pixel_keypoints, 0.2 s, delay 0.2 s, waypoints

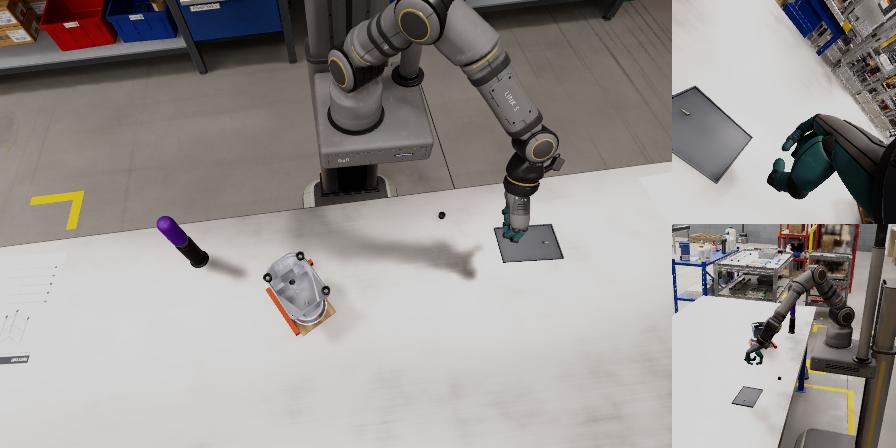R 383 7 835, 1 31 95, -1 95 -31, 6, tips 14 26 90, 15 53 92, 5 37 62. Base. Camera 870, -4 -46 -89

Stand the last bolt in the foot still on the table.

R728485567699509556704528550t501499500i500500500m500500500 B500500500
